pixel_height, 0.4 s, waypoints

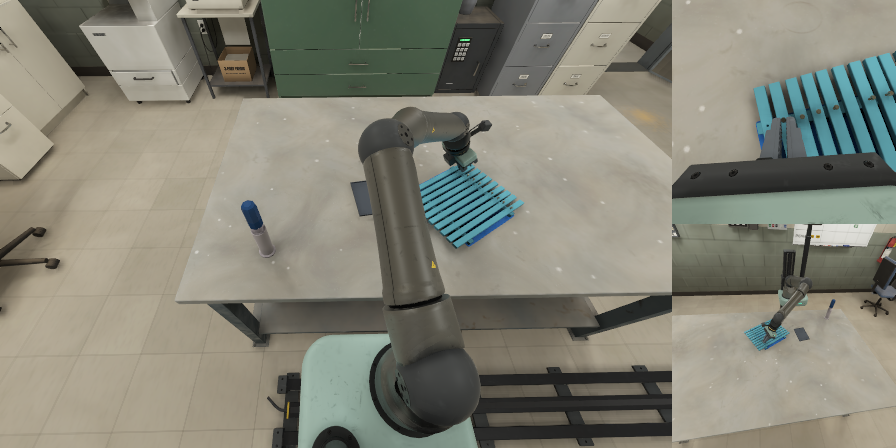R 436 625 680, 50 84 21, 38 0 -92, 6. Base. Camera 675, 0 82 57, 100 0 0

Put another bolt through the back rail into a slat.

R461167045499500499494
